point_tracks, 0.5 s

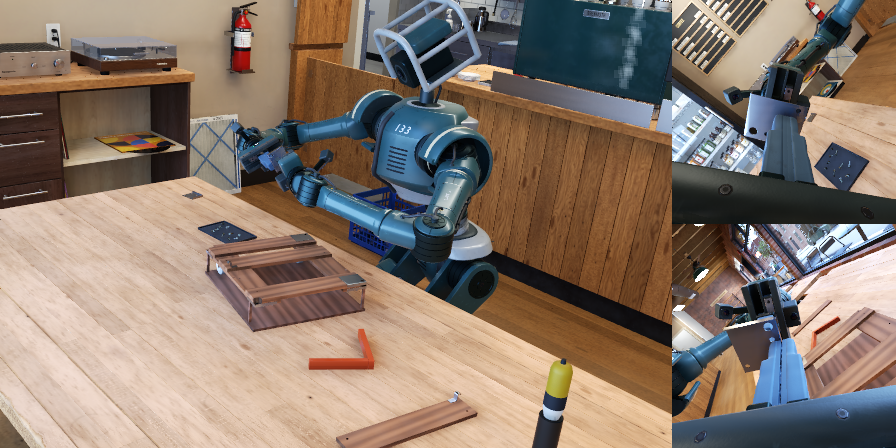R -161 -149 1849, 37 36 -85, -84 51 -15, 0. L -131 -150 1830, -37 -36 86, 39 78 49, 0. Base. Camera 803, 8 -93 -36
0: (257.4, 150.2, 1.951)
1: (274.3, 161.5, 1.850)
2: (267.5, 165.6, 1.847)
10: (298.0, 177.6, 1.728)
11: (283.8, 166.1, 1.835)
12: (280.4, 159.5, 1.825)
base: (0.000, 0.000, 0.000)

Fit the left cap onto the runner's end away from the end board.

0: (257.5, 150.2, 1.951)
1: (274.4, 161.6, 1.850)
2: (267.5, 165.6, 1.847)
10: (298.7, 177.0, 1.720)
11: (288.8, 174.4, 1.840)
12: (276.6, 150.8, 1.806)
